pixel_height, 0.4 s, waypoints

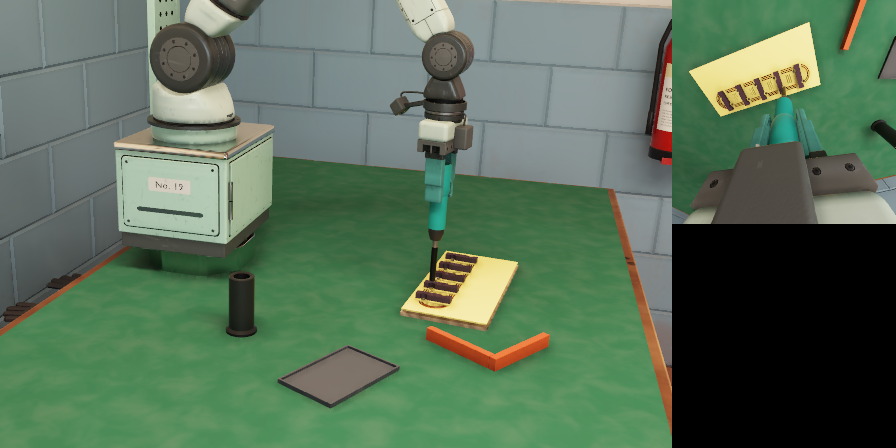R 185 363 1326, 1 100 0, -48 0 -88, 34. Camera 552, 1 31 95, 100 -4 0

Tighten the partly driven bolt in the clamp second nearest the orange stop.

R438191188500500500466
